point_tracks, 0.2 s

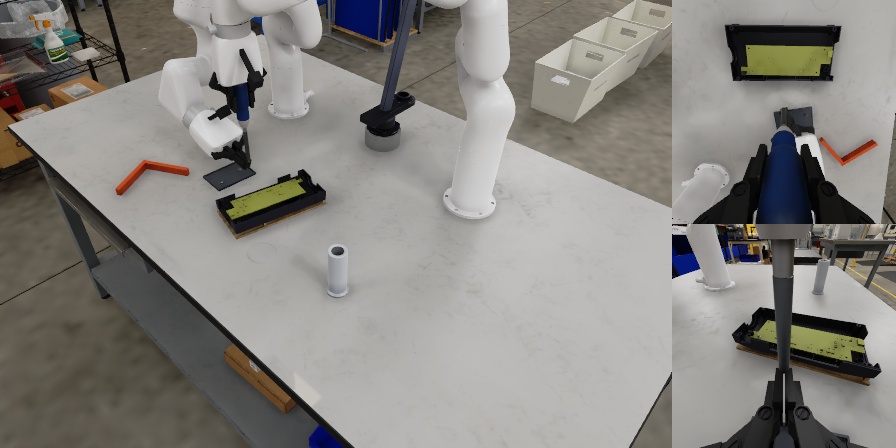R -235 -163 1320, 72 66 -21, -63 51 -58, 2. L -215 -284 1193, -1 75 66, -84 35 -41, 34. Camera 818, 0 -75 -66
0: (208.4, 127.9, 1.345)
1: (244.0, 155.9, 1.326)
2: (237.5, 159.8, 1.314)
10: (233.5, 45.5, 1.115)
11: (228.8, 100.3, 1.182)
12: (250.6, 94.3, 1.204)

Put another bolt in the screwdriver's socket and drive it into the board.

0: (208.4, 127.8, 1.345)
1: (243.6, 155.9, 1.325)
2: (237.7, 159.4, 1.314)
10: (233.5, 45.6, 1.114)
11: (235.6, 98.4, 1.189)
12: (243.9, 96.3, 1.197)
